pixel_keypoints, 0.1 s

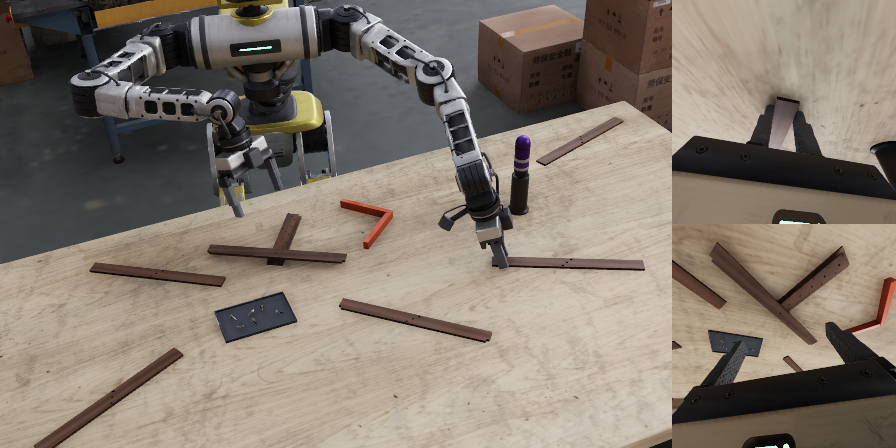R -165 -55 1781, 30 87 39, 64 -49 59, 110. L 351 71 1772, 37 77 52, 13 -59 79, 28. Base. Camera 1139, -7 -81 -59

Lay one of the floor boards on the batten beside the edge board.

L648476496664534494664549499 B500500500
